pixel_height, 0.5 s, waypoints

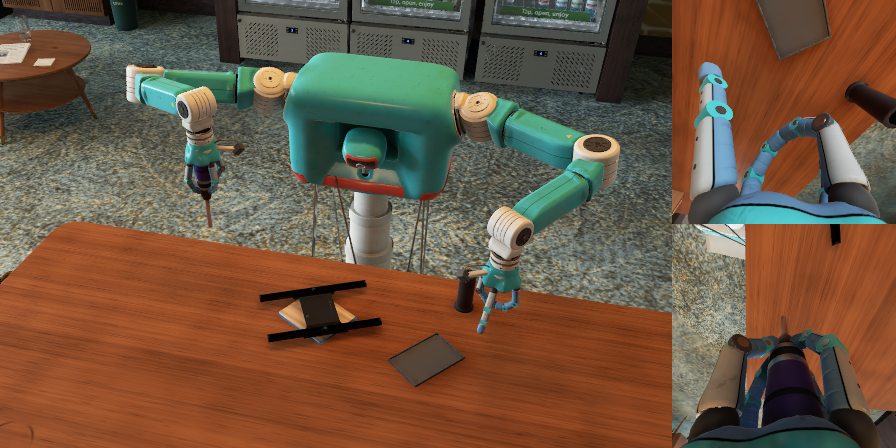R -304 892 1397, 0 100 0, -76 0 -65, 24, tips 0 -16 122, 18 0 122, 0 21 122, -18 0 122. L 355 1017 1111, 0 100 0, -85 0 53, 0, tips 0 3 110, 83 0 119, 0 -4 110, -76 0 122. Base. Camera 1156, 0 58 81, 100 -1 0

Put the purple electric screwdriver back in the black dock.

R209189265500500500484t499521486i465507470m497459461r537506472 L505303140500500500501t500483483i502500499m500525472r500500500 B499497537
